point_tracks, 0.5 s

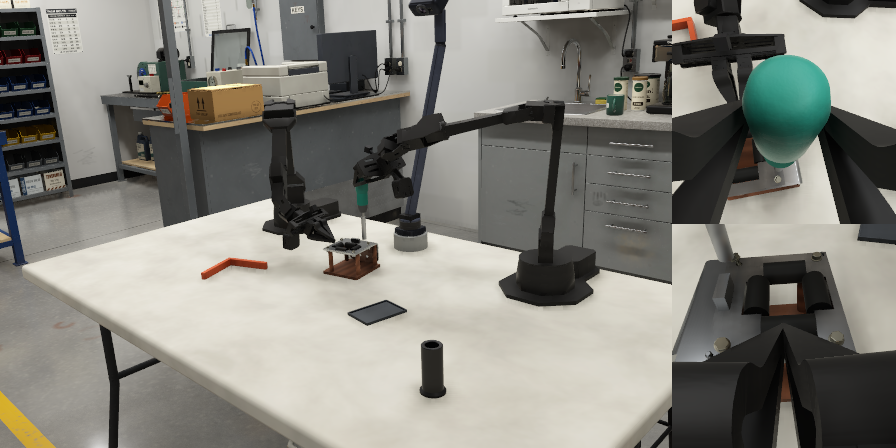R -13 45 1803, 74 55 -39, -60 26 -76, 0. L 68 -108 1742, -48 47 74, 75 -23 62, 34. Camera 632, -6 -96 -28
0: (299.0, 215.2, 1.849)
1: (332.6, 238.3, 1.811)
2: (328.2, 240.3, 1.795)
10: (384.8, 157.6, 1.653)
11: (367.9, 180.3, 1.759)
12: (353.2, 184.2, 1.725)

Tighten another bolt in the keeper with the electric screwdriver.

0: (299.0, 215.2, 1.849)
1: (332.5, 238.3, 1.811)
2: (328.1, 240.3, 1.795)
10: (391.9, 160.2, 1.650)
11: (374.0, 183.1, 1.754)
12: (361.8, 186.2, 1.727)
